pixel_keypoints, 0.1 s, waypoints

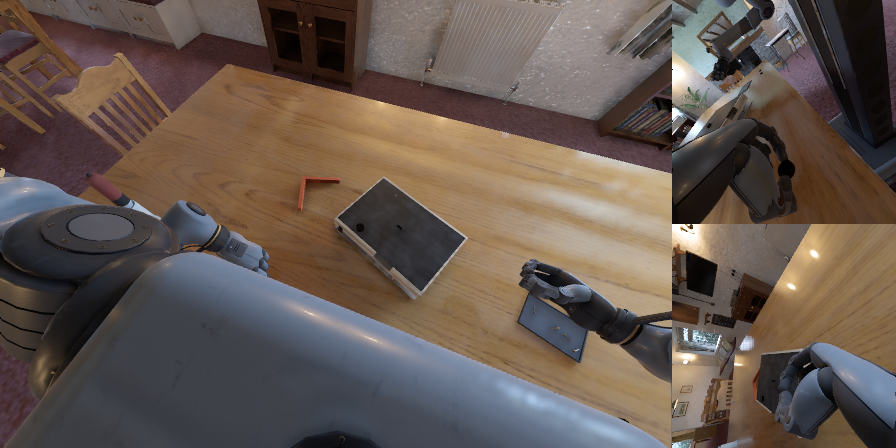R 382 103 463, -96 -27 9, 20 -42 88, 0, tips 17 39 108, 24 50 109, 6 44 72, -13 41 64. L -218 128 626, 3 47 88, -95 -27 18, 10, tips 17 -27 107, 25 -63 109, 6 -44 71, -13 -41 63. Base. Head 21 62. Camera 650, 0 -47 -88

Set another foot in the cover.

R749601497689581493683568504t500501500i500499499m500500499r500500500 L399540488414563489422566492t500500500i500502499m500500500r500500500 B500500500
